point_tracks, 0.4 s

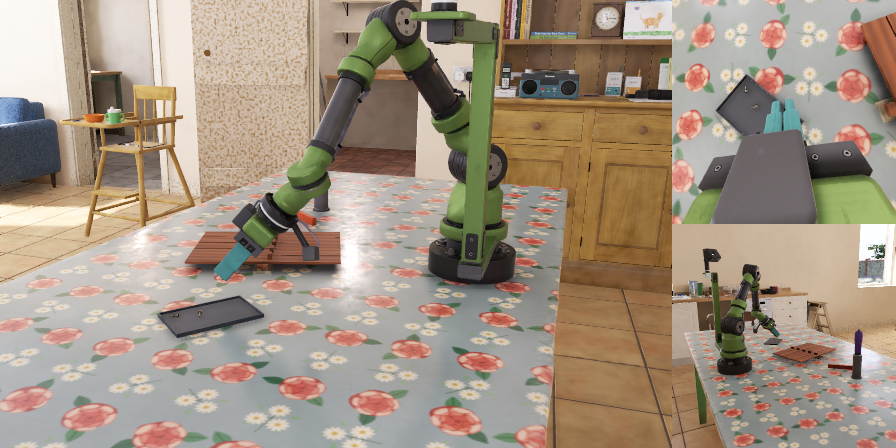R -187 77 1079, -66 69 31, 16 -27 95, 6. Camera 426, 0 -96 -27
0: (269.3, 219.4, 1.042)
1: (222.6, 270.7, 1.066)
2: (227.5, 265.5, 1.091)

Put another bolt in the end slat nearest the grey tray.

0: (257.2, 193.7, 1.113)
1: (233.9, 255.6, 1.136)
2: (237.4, 251.0, 1.160)
